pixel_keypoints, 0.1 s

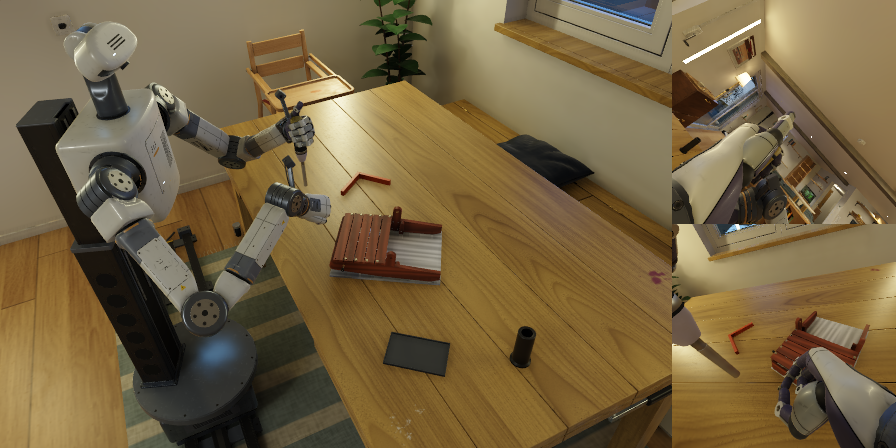R -72 -43 1421, -25 16 96, 97 -1 25, 0, tips 18 41 106, 19 53 107, 7 45 63, -10 43 56, -22 42 51. L -131 -233 1288, -42 40 -82, -86 11 50, 0, tips 69 -93 80, 22 -48 85, 5 -41 79, -11 -41 78, -29 -44 74. Base. Camera 1037, -7 -77 -63

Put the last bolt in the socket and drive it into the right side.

R481455508467468506473467507t502513492i503487491r499499499l500500500 L470345499445364500451361500t496498500i500501498m500499495r500500497l500500499 B500500500
